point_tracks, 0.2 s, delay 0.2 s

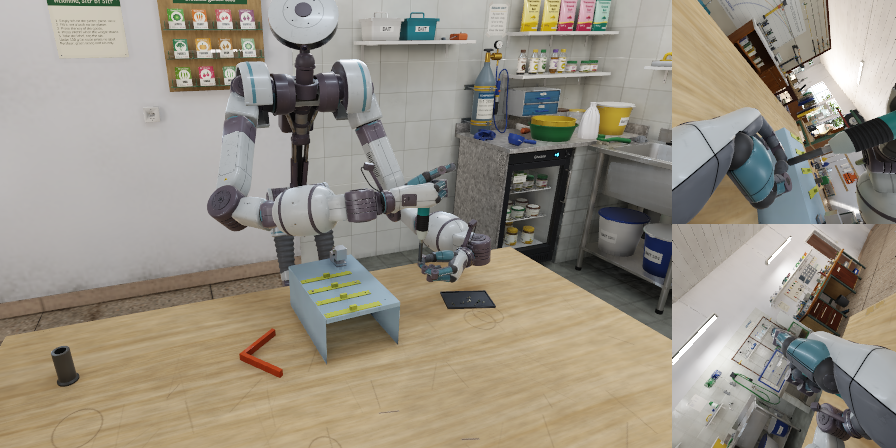R 293 -118 1293, 62 -33 72, 79 20 -58, 0, tips 86 117 98, 32 52 87, 7 52 86. L 237 121 1317, -100 -1 -7, -6 -53 85, 0, tips 24 -49 133, 28 -65 135, 9 -55 81. Base. Camera 752, -1 -93 -37
0: (417.2, 193.4, 1.207)
1: (434.4, 181.1, 1.299)
2: (440.8, 182.2, 1.287)
3: (0.086, 0.117, 0.098)
4: (0.032, 0.052, 0.087)
5: (0.007, 0.052, 0.086)
10: (457.1, 265.1, 1.326)
11: (416.0, 262.7, 1.326)
12: (417.4, 266.9, 1.309)
13: (0.024, -0.049, 0.133)
14: (0.028, -0.065, 0.135)
15: (0.009, -0.055, 0.081)
base: (0.000, 0.000, 0.000)

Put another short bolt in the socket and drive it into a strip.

0: (418.6, 197.0, 1.212)
1: (435.6, 184.9, 1.304)
2: (442.0, 185.9, 1.293)
3: (0.083, 0.118, 0.098)
4: (0.032, 0.054, 0.080)
5: (0.007, 0.054, 0.079)
10: (457.0, 265.0, 1.326)
11: (415.9, 262.6, 1.326)
12: (417.3, 266.8, 1.309)
13: (0.025, -0.053, 0.131)
14: (0.028, -0.063, 0.135)
